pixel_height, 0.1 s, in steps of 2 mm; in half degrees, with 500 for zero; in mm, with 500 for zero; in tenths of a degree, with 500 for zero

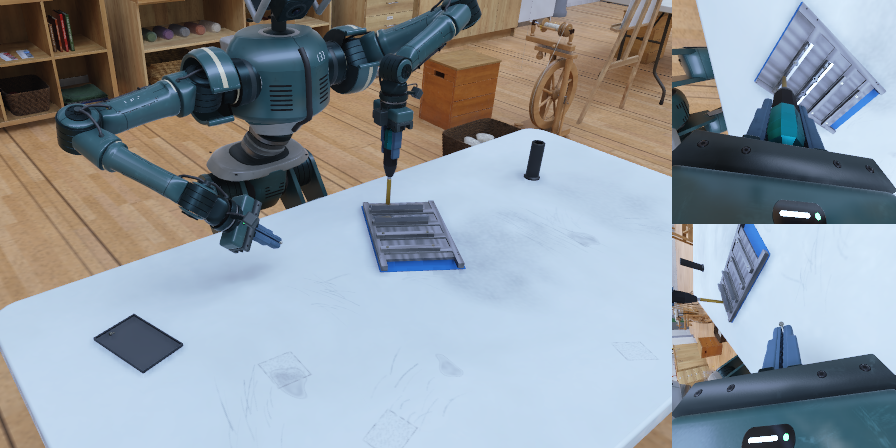R -116 717 1148, 67 66 35, -18 60 -78, 2. L 153 626 1444, 1 100 0, 48 -1 -88, 33. Base. Camera 1575, 1 50 86, 100 -3 0

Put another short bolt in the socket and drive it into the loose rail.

R284237430492490486498 L389150475499496501467 B500500500
